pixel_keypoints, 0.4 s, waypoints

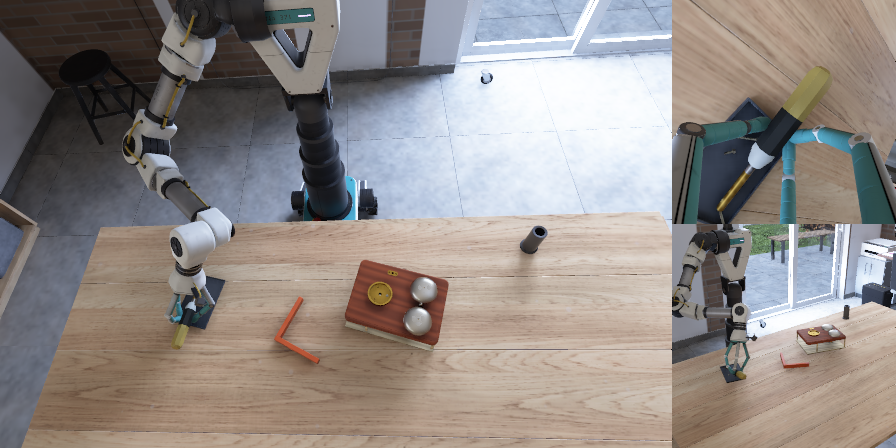R -410 255 1057, -29 74 61, -95 -17 -25, 19, tips 0 -24 199, 2 11 195, -6 10 195. Base. Camera 1808, -9 -49 -86

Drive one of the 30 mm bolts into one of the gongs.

R344602498350642502332637503t500533488i482478488m523480487 B500500500
